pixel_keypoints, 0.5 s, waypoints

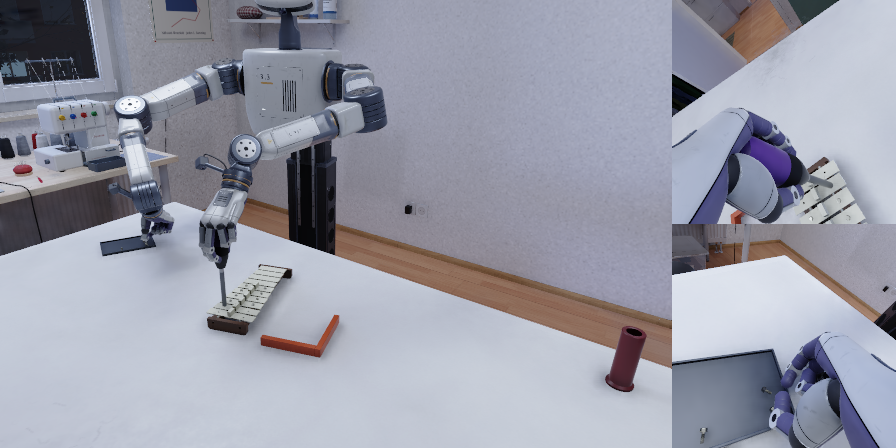R -567 46 1459, -32 85 41, 16 -37 91, 0, tips 18 36 106, 19 57 108, 7 43 74, -10 40 66, -21 39 59. L -251 62 1034, 0 93 38, 36 -35 86, 27, tips 15 -23 124, 24 -64 125, 7 -65 125, -10 -44 56, -22 -42 51. Base. Camera 617, 1 -93 -38

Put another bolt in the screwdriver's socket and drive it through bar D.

R321470500t500500500i500500500m500500499r500500500l500500500 L378466501387540495379549507t504465487i497517494m499514495r500500500l500500501 B500500500
